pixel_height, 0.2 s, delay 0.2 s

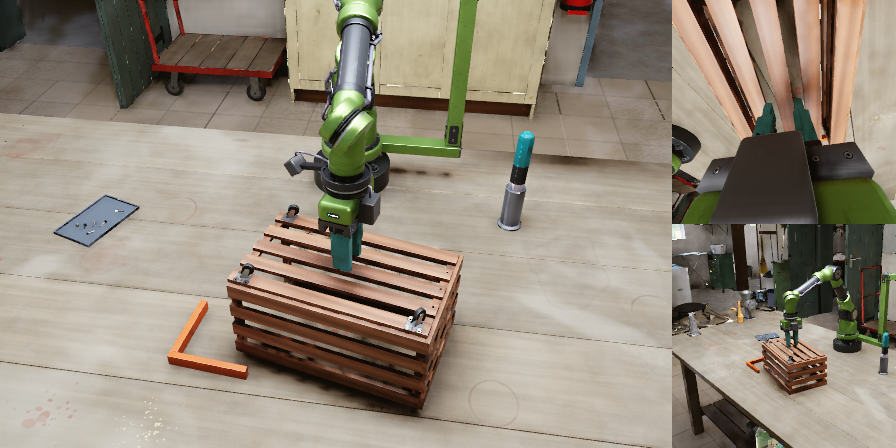R 11 630 745, 1 100 1, -39 1 -92, 28. Camera 805, -1 61 79, 100 1 0

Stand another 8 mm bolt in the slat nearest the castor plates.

R317226209501532500489
